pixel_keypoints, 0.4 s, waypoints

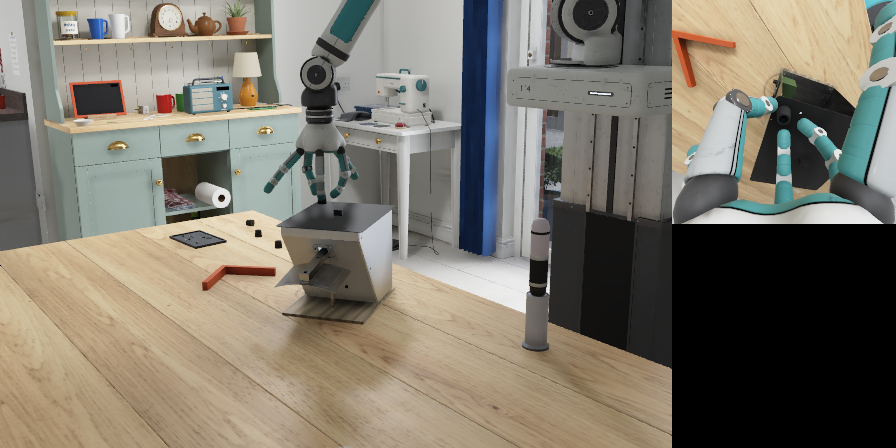R -30 -72 1738, 3 97 25, 56 19 -81, 36, tips 0 -26 146, 112 -37 129, 15 21 147, -15 21 147, -113 -36 129. Base. Camera 571, -2 -97 -24

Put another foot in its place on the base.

R482339494476419495492426492t500501500i500500500m500500500r500500500l501500501 B500500500
